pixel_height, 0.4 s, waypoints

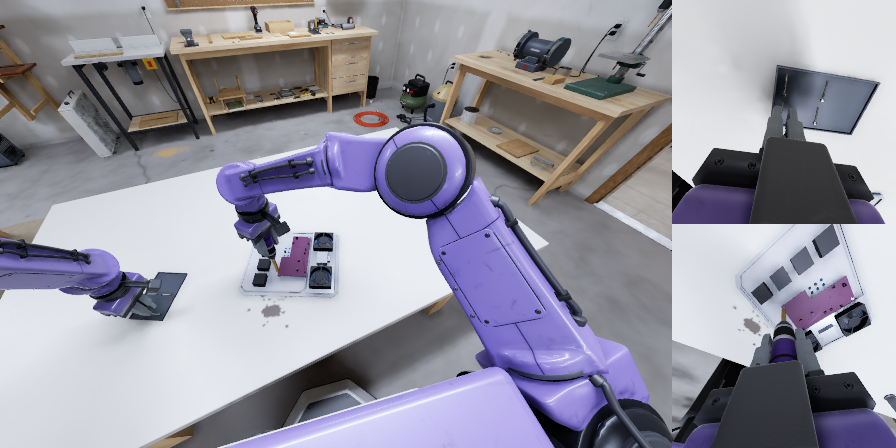R -179 484 345, 0 100 0, 45 0 89, 32. L -522 619 229, -6 100 0, 8 0 100, 9. Base. Camera 659, 0 75 66, 100 0 0

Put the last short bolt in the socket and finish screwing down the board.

R268246167500499500468 L145308040500500500501 B500500499
